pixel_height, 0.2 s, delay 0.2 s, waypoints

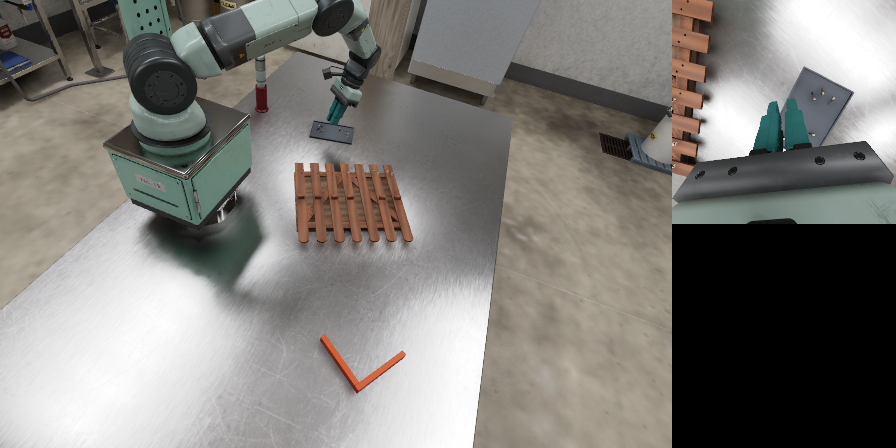R 74 689 1048, -32 93 -18, -49 0 87, 10. Camera 773, 9 75 65, 99 -12 0

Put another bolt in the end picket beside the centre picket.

R329115078507530484500
